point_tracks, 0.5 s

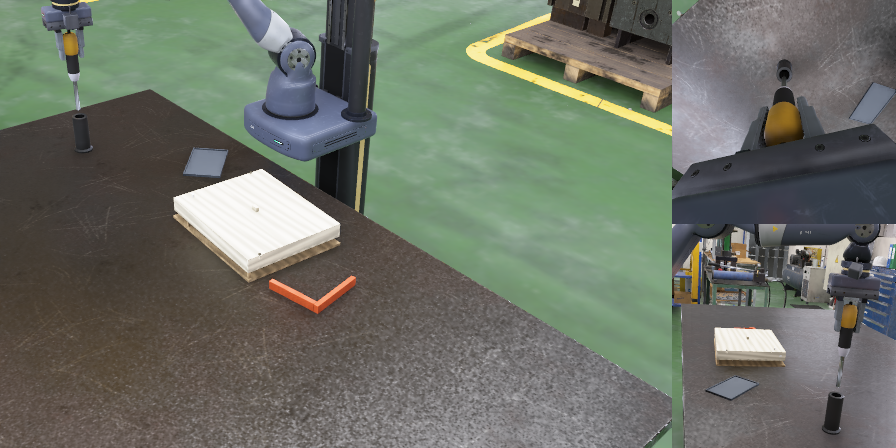R -667 -430 2081, -6 84 54, 85 -24 46, 36. Base. Camera 1062, 5 -84 -54
0: (64.9, 5.8, 2.016)
1: (59.3, 54.1, 2.068)
2: (81.7, 50.9, 2.094)
base: (0.000, 0.000, 0.000)

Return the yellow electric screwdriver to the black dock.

0: (66.0, 10.8, 2.027)
1: (67.6, 57.7, 2.087)
2: (75.5, 56.6, 2.096)
